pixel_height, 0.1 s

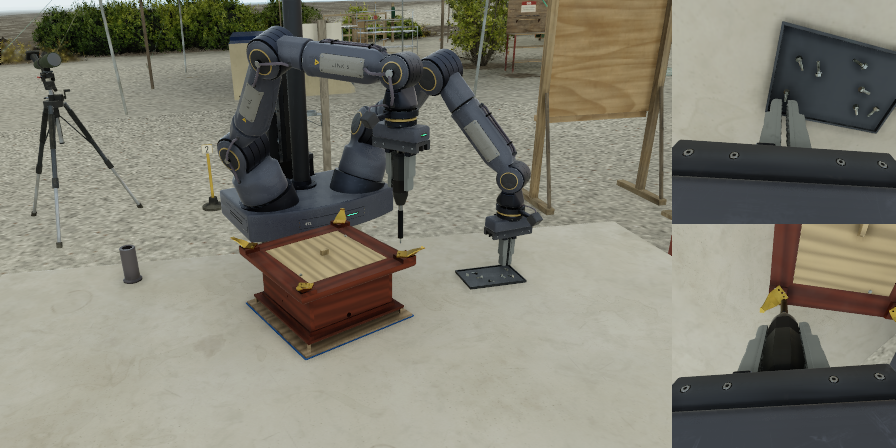R 121 350 1097, 1 100 0, -72 1 69, 31. L 414 630 1298, -1 100 2, -95 0 -33, 5. Base. Camera 659, -1 37 93, 100 3 0

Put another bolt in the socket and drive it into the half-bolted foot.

R399185301500500500490 L504261023500503500502 B500500500
